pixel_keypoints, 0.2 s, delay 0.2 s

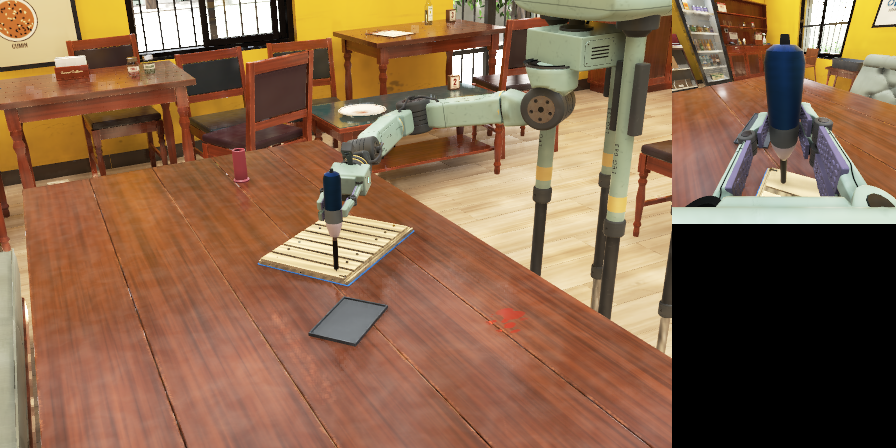R -4 -33 1441, -27 55 -79, -96 -8 28, 37. Base. Camera 690, -5 -92 -39

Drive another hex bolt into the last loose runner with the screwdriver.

R512435500506479502488477499 B500500500
